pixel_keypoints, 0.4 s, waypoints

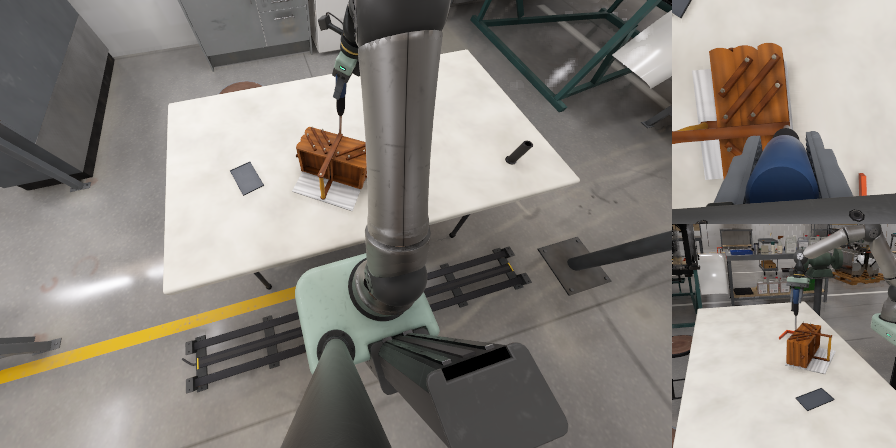R 11 -416 695, -25 31 92, 35 -85 38, 34. Base. Camera 803, 0 -40 -91

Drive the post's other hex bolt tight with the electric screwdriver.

R514244507500309509504295503
